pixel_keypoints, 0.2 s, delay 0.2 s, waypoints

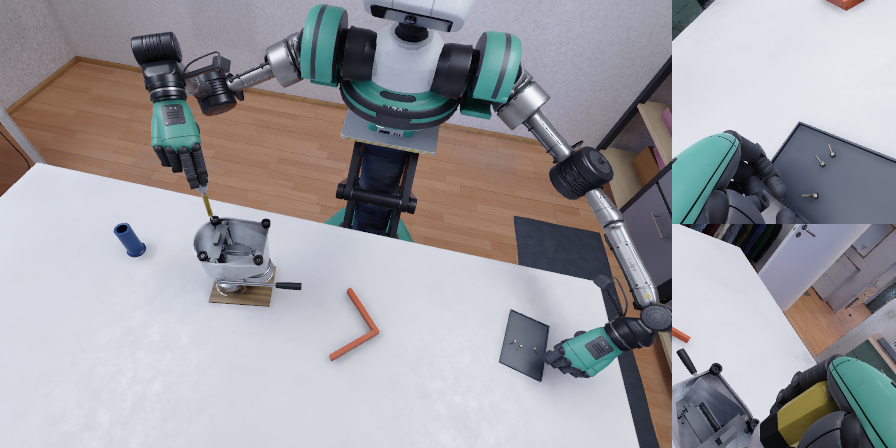R -263 -92 689, -4 73 68, 36 65 -67, 26, tips 14 24 124, 23 65 126, 6 65 125, -10 44 56, -22 42 51. L 497 296 835, -11 43 90, 85 -42 31, 1, tips 17 -35 107, 18 -59 108, 7 -43 74, -10 -40 66, -21 -39 60. Base. Camera 851, 5 -60 -80

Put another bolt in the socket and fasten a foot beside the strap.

R348336503363417495365431509t503528491i498484494m500488494r500500500l500500500 L751679500715687499711692501t500500500i500500500m500500500r500500499l500500500 B500500500
